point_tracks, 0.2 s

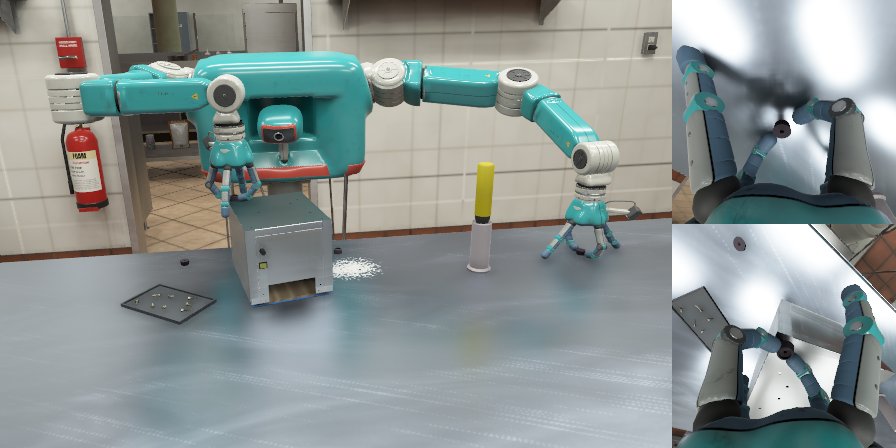R -205 -47 1100, 1 94 34, 100 1 -6, 13, tips 0 -14 111, 77 0 121, 0 12 111, -77 0 121. L 537 65 1183, 2 94 33, 29 31 -90, 28, tips 0 21 111, 92 0 112, 0 -20 111, -95 0 109. Base. Camera 1229, -2 -94 -33
0: (229.3, 141.4, 1.059)
1: (226.0, 199.9, 1.101)
2: (241.9, 200.0, 1.099)
3: (0.000, -0.014, 0.111)
4: (0.077, 0.000, 0.121)
5: (0.000, 0.012, 0.111)
6: (-0.077, 0.000, 0.121)
10: (587.8, 200.3, 1.143)
11: (588.3, 256.9, 1.161)
12: (572.9, 249.0, 1.204)
13: (0.000, 0.021, 0.111)
14: (0.092, 0.000, 0.112)
15: (0.000, -0.020, 0.111)
16: (-0.095, 0.000, 0.109)
base: (0.000, 0.000, 0.000)

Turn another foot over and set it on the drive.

0: (231.4, 142.1, 1.057)
1: (229.4, 200.0, 1.101)
2: (239.1, 200.4, 1.100)
3: (0.000, -0.010, 0.109)
5: (0.000, 0.007, 0.107)
6: (-0.078, 0.000, 0.121)
10: (586.7, 201.0, 1.145)
11: (587.0, 257.3, 1.164)
12: (572.0, 249.5, 1.206)
13: (0.000, 0.020, 0.111)
14: (0.096, 0.000, 0.108)
15: (0.000, -0.019, 0.111)
16: (-0.096, 0.000, 0.109)
